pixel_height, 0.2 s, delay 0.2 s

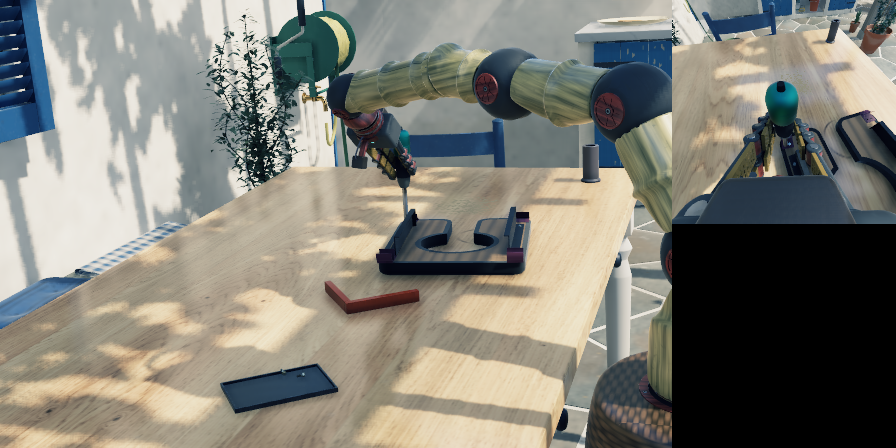R 102 441 2032, 36 65 66, 88 0 -48, 30. Base. Camera 591, -2 26 96, 100 8 0

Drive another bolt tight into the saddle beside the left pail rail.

R400166149499500500470 B500500500
